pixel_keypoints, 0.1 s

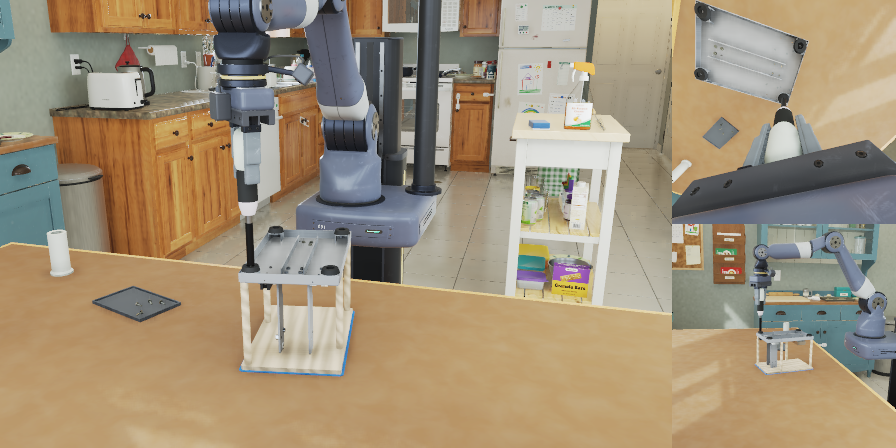R -128 -74 886, -1 96 28, 47 25 -84, 35. Base. Camera 484, 0 -96 -28

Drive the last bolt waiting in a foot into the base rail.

R407291499408417483413421515 B500500500
